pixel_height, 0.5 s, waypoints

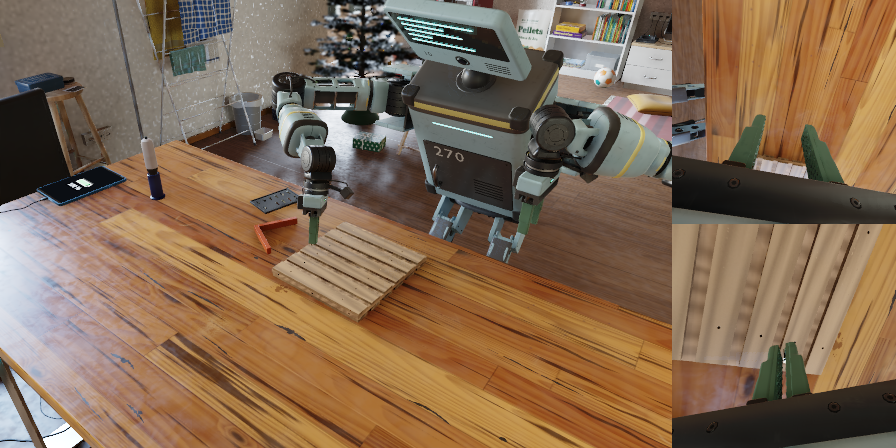R -54 737 1115, -7 95 -31, -12 -32 -94, 6. L 402 552 898, 0 100 1, -63 1 -78, 41. Base. Camera 818, 0 53 85, 100 -1 0

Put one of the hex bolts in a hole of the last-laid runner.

R341271086537468549494 L527222267500500500500 B500500500
